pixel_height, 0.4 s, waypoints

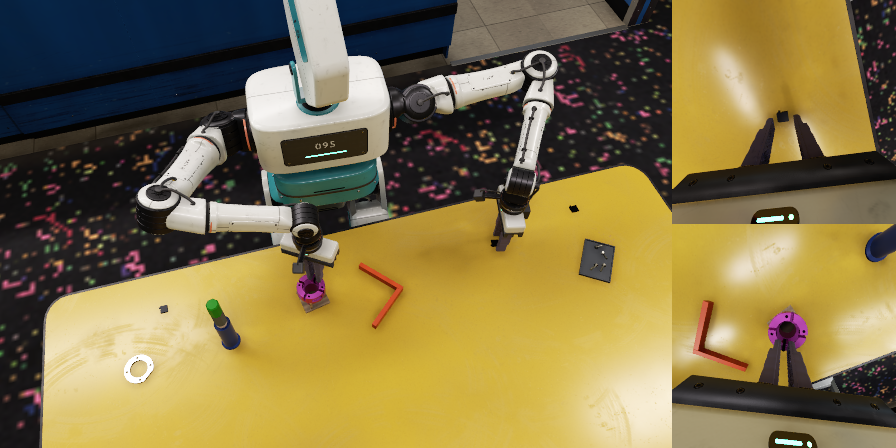R -116 1296 689, 1 100 2, -94 0 35, 12. L 375 1360 817, 0 100 0, 0 0 100, 36. Base. Camera 1379, -4 84 54, 100 5 0

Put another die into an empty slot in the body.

L498240011500500500481 B500500500
